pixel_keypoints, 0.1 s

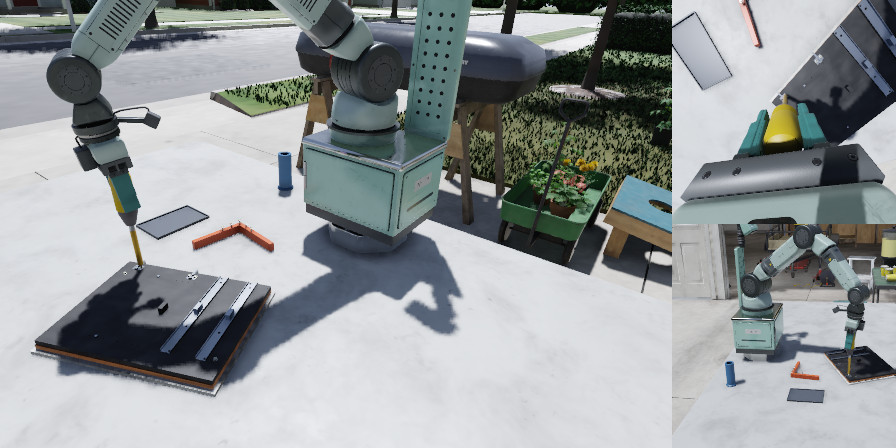R -387 -46 783, 8 83 56, 62 39 -68, 39. Camera 527, 3 -88 -48

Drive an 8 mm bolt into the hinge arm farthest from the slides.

R266374502288457498296471506
